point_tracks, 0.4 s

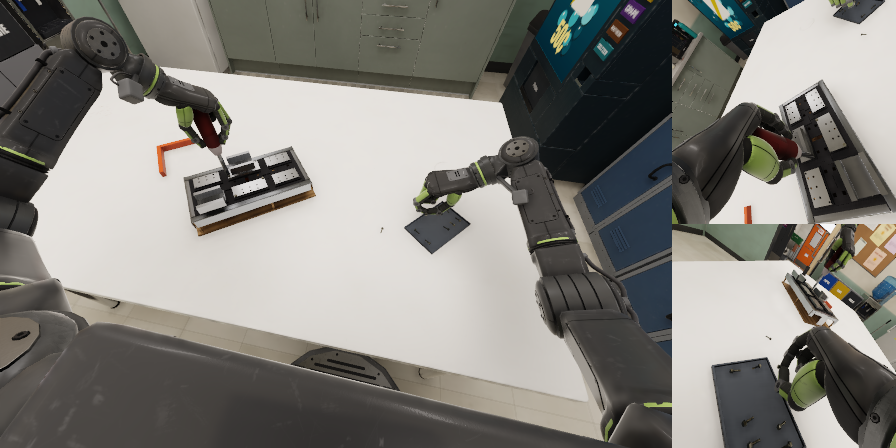R 222 -27 640, -26 62 74, -96 -23 -15, 0, tips 18 41 106, 20 54 107, 7 45 63, -10 43 56, -22 42 51. L -279 -191 576, -4 57 82, -84 42 -34, 26, tips 14 -23 124, 23 -64 125, 6 -65 125, -10 -43 56, -22 -42 51. Base. Head 12 56. Camera 556, 0 -56 -83
0: (452.1, 175.8, 0.551)
1: (426.9, 213.0, 0.641)
2: (419.6, 211.1, 0.638)
3: (0.018, 0.041, 0.106)
4: (0.020, 0.054, 0.107)
5: (0.007, 0.045, 0.063)
6: (-0.010, 0.043, 0.056)
7: (-0.022, 0.042, 0.051)
10: (189.3, 84.4, 0.478)
11: (201.3, 141.7, 0.568)
12: (222.0, 135.4, 0.584)
13: (0.014, -0.023, 0.124)
14: (0.023, -0.064, 0.125)
15: (0.006, -0.065, 0.125)
16: (-0.010, -0.043, 0.056)
17: (-0.022, -0.042, 0.051)
base: (0.000, 0.000, 0.000)
head: (0.207, 0.971)

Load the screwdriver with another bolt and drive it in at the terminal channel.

0: (454.8, 171.1, 0.549)
1: (421.4, 210.6, 0.625)
2: (414.7, 206.7, 0.622)
3: (0.019, 0.044, 0.104)
4: (0.020, 0.050, 0.105)
6: (-0.010, 0.042, 0.056)
7: (-0.022, 0.042, 0.050)
10: (185.1, 64.2, 0.444)
11: (202.9, 127.4, 0.538)
12: (217.7, 123.0, 0.548)
13: (0.014, -0.038, 0.120)
14: (0.022, -0.057, 0.123)
15: (0.006, -0.059, 0.122)
17: (-0.021, -0.042, 0.051)
